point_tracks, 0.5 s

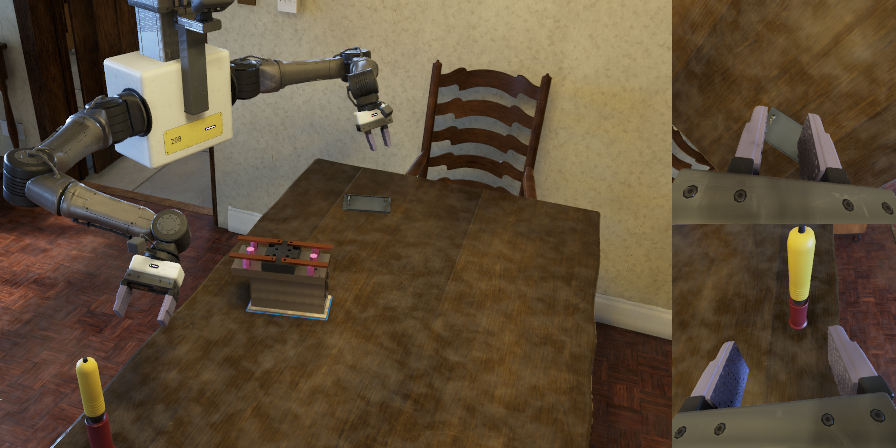R -366 168 1289, -22 87 -44, -98 -20 9, 75. L 124 -225 1931, 28 93 24, -94 32 -14, 31. Base. Camera 1046, 4 -86 -51
0: (161.9, 255.1, 1.342)
1: (165.0, 317.3, 1.285)
2: (117.0, 306.6, 1.294)
10: (367.6, 101.8, 1.901)
11: (370.6, 145.9, 1.927)
12: (387.5, 140.4, 1.934)
base: (0.000, 0.000, 0.000)

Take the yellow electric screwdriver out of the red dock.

0: (147.4, 277.7, 1.307)
1: (140.8, 340.4, 1.236)
2: (96.1, 327.7, 1.262)
10: (367.7, 101.8, 1.901)
11: (370.6, 145.8, 1.927)
12: (387.6, 140.3, 1.934)
